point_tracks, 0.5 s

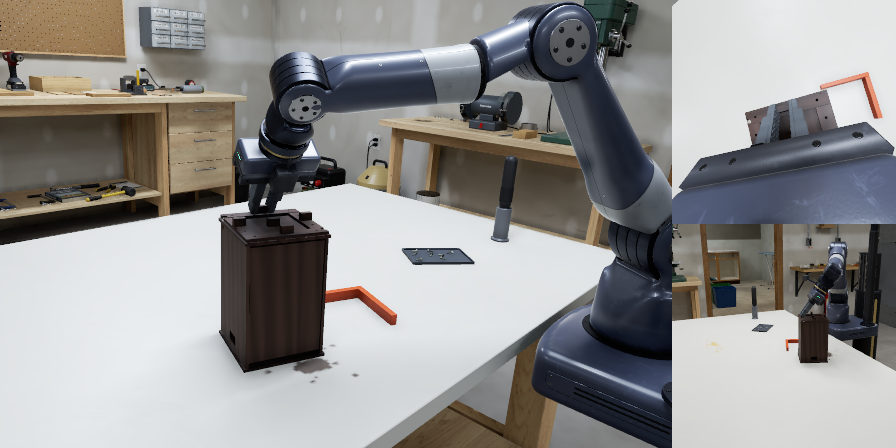R -113 -30 844, -31 62 73, 89 -8 45, 17. Base. Camera 436, 6 -96 -29
0: (279.8, 147.2, 0.757)
1: (250.0, 204.0, 0.836)
2: (272.7, 202.4, 0.853)
base: (0.000, 0.000, 0.000)

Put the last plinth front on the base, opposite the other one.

0: (281.1, 138.7, 0.756)
1: (255.6, 196.0, 0.838)
2: (268.0, 195.3, 0.847)
